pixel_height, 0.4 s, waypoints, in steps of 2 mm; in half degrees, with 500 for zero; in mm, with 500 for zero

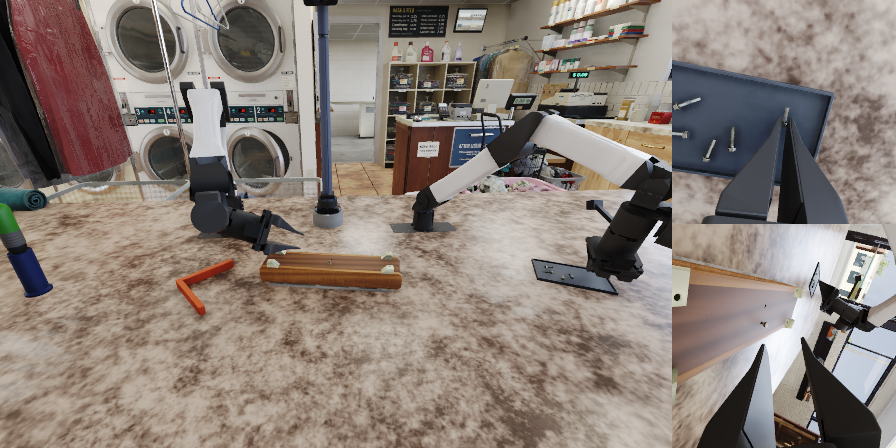R -89 306 596, 92 37 10, 29 -85 44, 28. L 587 381 595, 9 97 23, 92 1 -39, 6. Camera 1167, 0 41 91, 100 1 0

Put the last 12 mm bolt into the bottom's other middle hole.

R296239430500500500501 L573249417485508510497
